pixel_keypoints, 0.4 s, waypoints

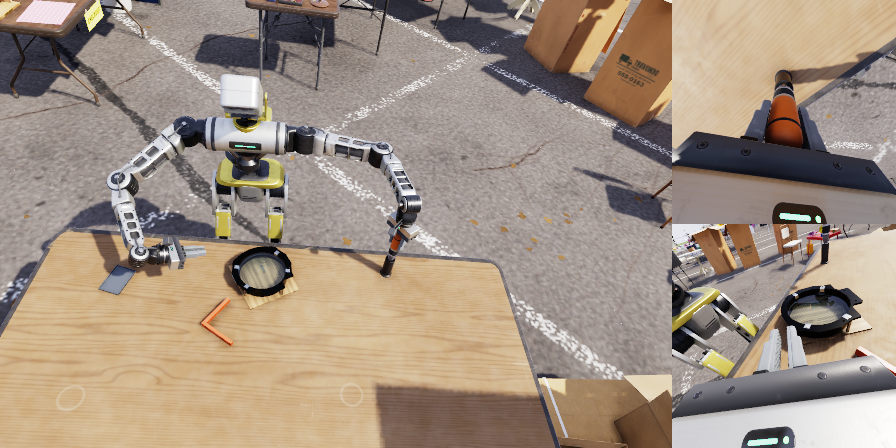R -478 95 1547, 80 -5 59, 46 69 -56, 11. L 225 72 1624, -14 67 73, -62 -64 46, 37. Base. Camera 1396, 12 -67 -73

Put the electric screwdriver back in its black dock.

R331543500364534500367543500 L566497504554523502562535505 B500500500
